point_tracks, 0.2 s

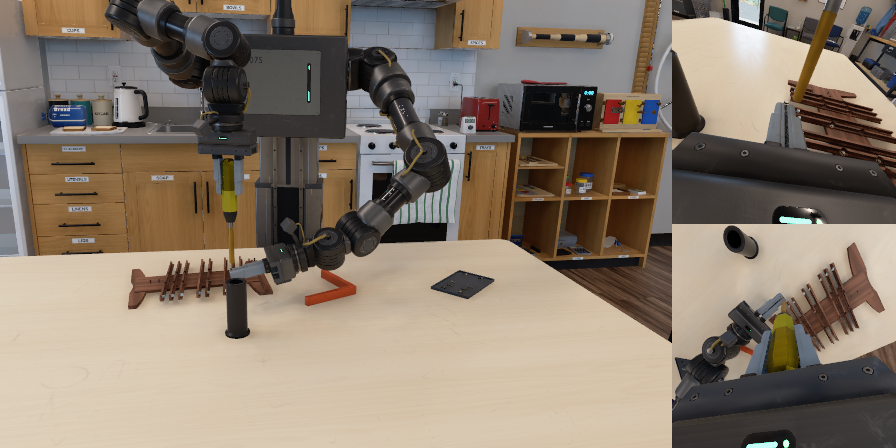R -220 -73 1167, -1 96 27, -98 -6 18, 29. L -215 107 1208, -95 25 -18, -24 -27 93, 2. Base. Camera 503, 2 -96 -27
0: (226.2, 129.1, 1.135)
1: (239.7, 188.1, 1.163)
2: (217.4, 186.9, 1.172)
10: (289.0, 258.3, 1.229)
11: (234.4, 271.1, 1.218)
12: (235.2, 274.6, 1.197)
base: (0.000, 0.000, 0.000)

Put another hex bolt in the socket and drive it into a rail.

0: (226.4, 128.5, 1.135)
1: (233.3, 187.2, 1.166)
2: (224.1, 186.7, 1.169)
10: (289.1, 258.2, 1.229)
11: (234.6, 271.1, 1.217)
12: (235.3, 274.4, 1.199)
